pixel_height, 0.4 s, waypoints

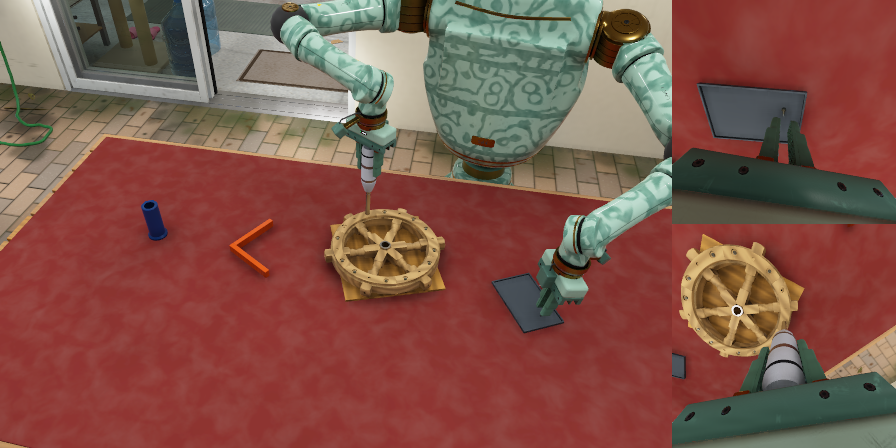R 71 797 1056, 0 100 -1, -73 0 68, 37. L 436 946 759, -13 99 -1, 12 1 -99, 12. Base. Camera 985, -1 68 73, 100 1 0

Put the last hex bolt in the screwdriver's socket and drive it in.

R368167184500500500490 L544306039500478497500
